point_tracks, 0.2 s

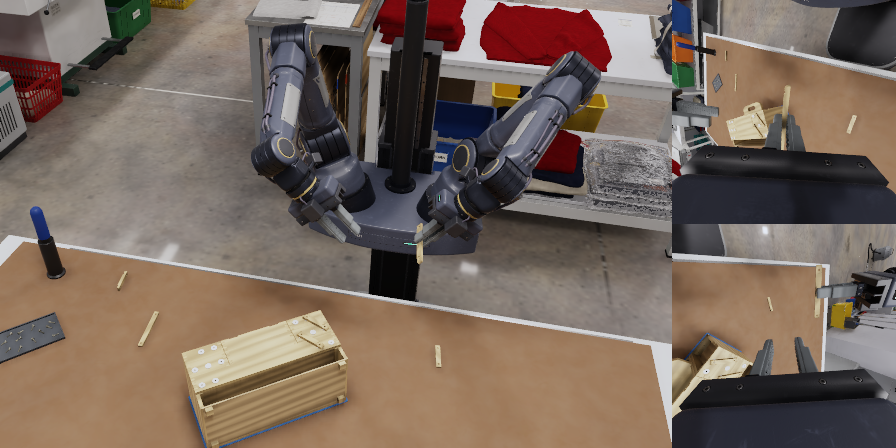R 24 18 1348, 65 67 35, 73 -42 -54, 30. L 185 32 1390, -62 52 58, 78 49 39, 6. Base. Camera 1186, 2 -79 -62
0: (307.7, 191.4, 1.307)
1: (337.6, 236.4, 1.362)
2: (355.4, 226.4, 1.335)
10: (463.1, 207.9, 1.320)
11: (426.0, 240.9, 1.395)
12: (417.1, 235.0, 1.385)
base: (0.000, 0.000, 0.000)

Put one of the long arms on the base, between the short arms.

0: (316.2, 198.9, 1.307)
1: (347.2, 243.5, 1.360)
2: (364.8, 233.0, 1.332)
10: (441.5, 204.7, 1.322)
11: (401.1, 234.7, 1.393)
12: (394.7, 229.0, 1.386)
